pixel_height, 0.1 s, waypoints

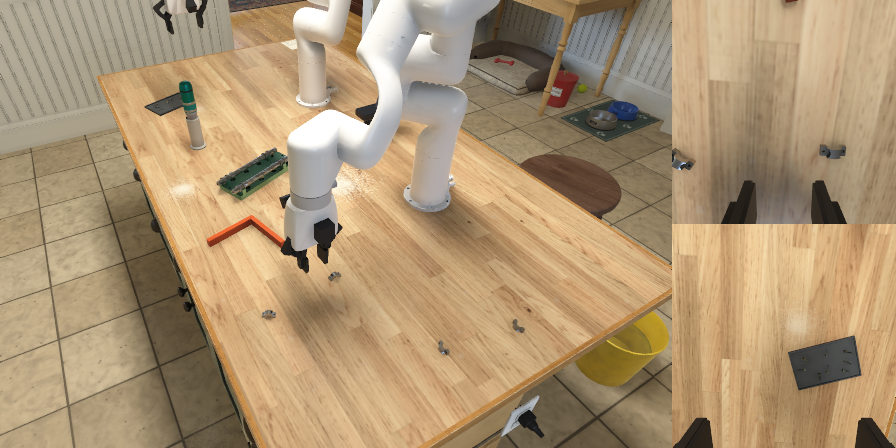R -479 501 1538, 1 100 0, -82 1 -57, 89. L -45 673 676, -1 100 0, 83 1 56, 38. Camera 771, 0 66 76, 100 0 0

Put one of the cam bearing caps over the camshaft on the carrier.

R185025270500500500500 L314255094500500500500
